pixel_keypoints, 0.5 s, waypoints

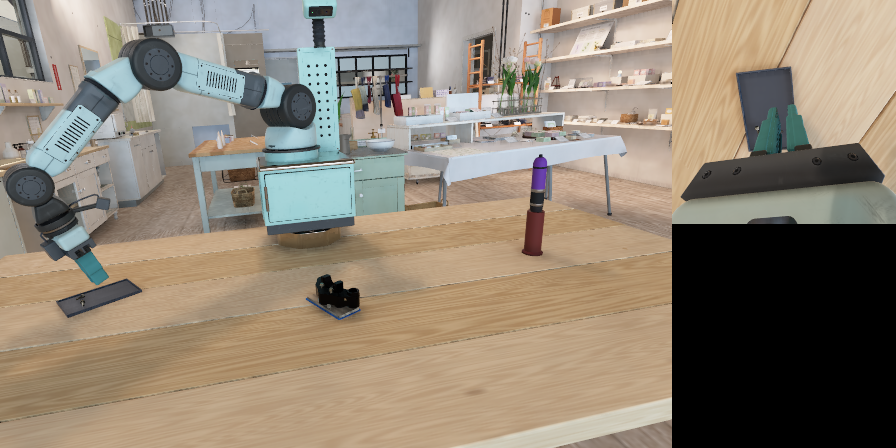R -507 110 858, 26 82 51, 76 15 -63, 13. Camera 392, -6 -95 -29

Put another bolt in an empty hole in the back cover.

R212513534234585516239590517
